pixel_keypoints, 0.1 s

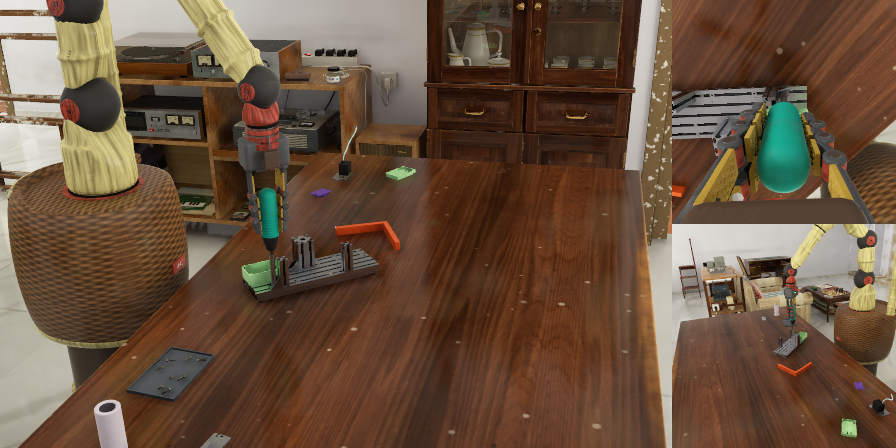R -136 -6 1642, 3 91 41, -91 20 -37, 36. Base. Camera 809, -4 -92 -39

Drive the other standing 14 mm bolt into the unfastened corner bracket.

R428412501437493496428496504 B500500500
